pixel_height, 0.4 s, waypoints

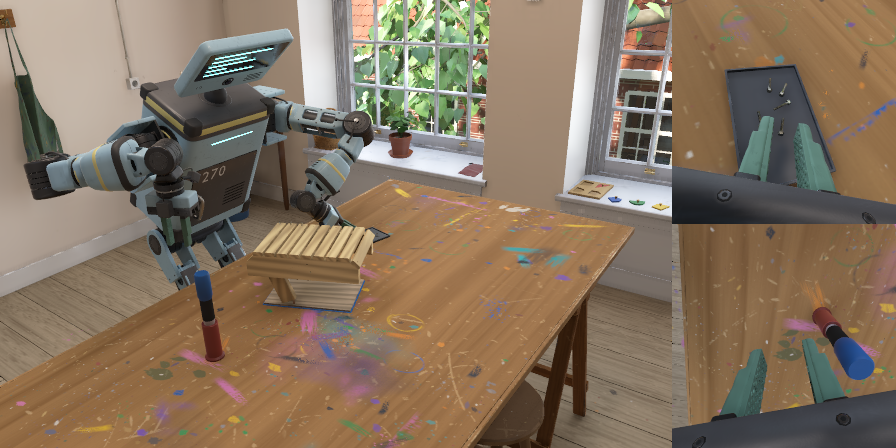R -408 589 1290, 0 100 0, 97 0 -25, 35. L 15 825 1819, 77 61 18, 22 0 -97, 21. Base. Camera 868, -2 40 92, 100 6 0

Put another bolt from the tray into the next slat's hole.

R178239280 L357235018500502500489 B500500500
